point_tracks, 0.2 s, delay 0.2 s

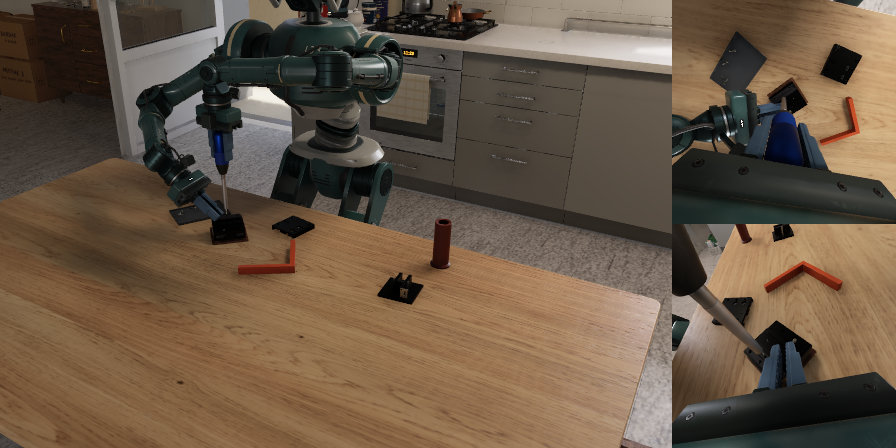R -307 -25 1677, 72 70 -1, -42 41 -81, 8. L -284 -174 1630, 0 89 45, 82 25 -51, 35. Base. Camera 1551, 0 -89 -45
0: (181.8, 180.5, 1.679)
1: (218.2, 211.0, 1.688)
2: (212.1, 215.3, 1.666)
10: (216.9, 106.1, 1.576)
11: (229.0, 155.2, 1.616)
12: (212.8, 150.8, 1.644)
base: (0.000, 0.000, 0.000)

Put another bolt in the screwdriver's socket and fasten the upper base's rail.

0: (182.2, 182.8, 1.682)
1: (218.6, 213.3, 1.693)
2: (212.3, 217.8, 1.669)
10: (216.9, 108.8, 1.579)
11: (223.7, 156.3, 1.628)
12: (217.8, 154.7, 1.638)
